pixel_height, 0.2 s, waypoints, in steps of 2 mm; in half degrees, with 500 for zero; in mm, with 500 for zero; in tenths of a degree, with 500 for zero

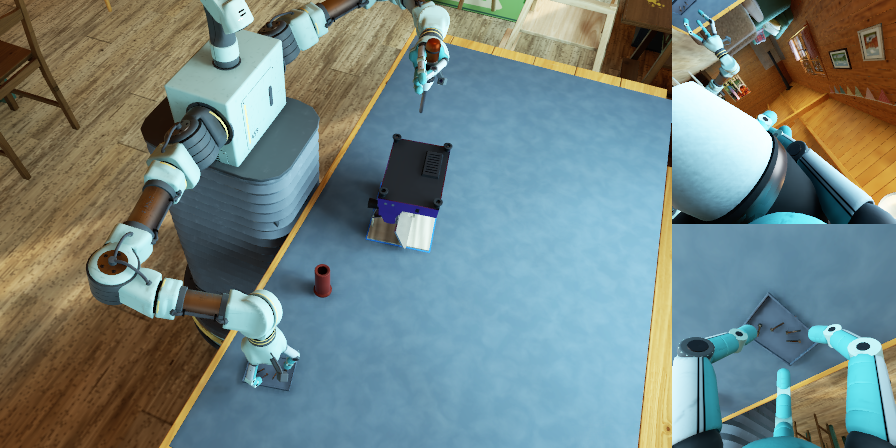R -143 1210 537, 0 100 0, -100 0 -1, 66, tips 0 -43 146, 35 20 146, -35 20 146. L 214 828 1058, -17 0 -99, 99 0 -17, 19, tips 0 -20 140, 12 -12 155, -14 -7 155. Base. Camera 2034, 1 79 61, 100 -1 0

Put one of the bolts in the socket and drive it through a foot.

R266367410500445500482t500509498i491495498m509495499 L425082603501499500515t500474475i499515498m500515497 B500501500
